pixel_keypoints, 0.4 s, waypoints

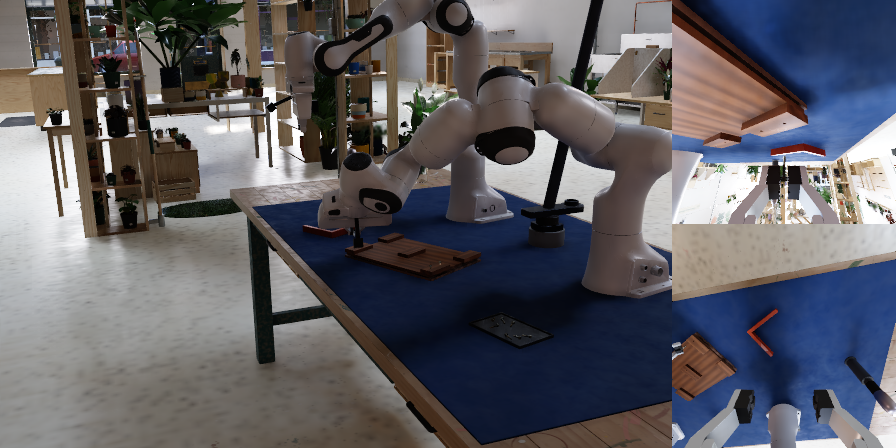R -106 -302 2207, 4 97 26, -15 -25 96, 50. L 51 18 1961, -1 61 79, -100 5 -5, 6. Camera 610, -3 -96 -26

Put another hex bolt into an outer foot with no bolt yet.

R464296500 L518477502515517502521517502
